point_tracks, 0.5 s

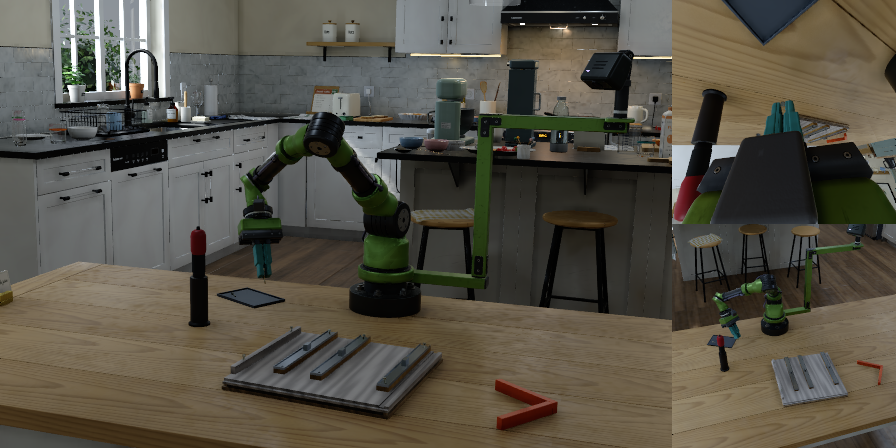R -164 109 2005, 13 95 -30, 95 -3 30, 6. Camera 1327, 2 -98 -18
0: (258.0, 221.1, 2.040)
1: (257.7, 270.9, 2.001)
2: (268.8, 270.4, 2.009)

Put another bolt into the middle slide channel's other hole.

0: (256.6, 223.5, 1.952)
1: (265.9, 276.6, 1.936)
2: (272.5, 275.2, 1.951)
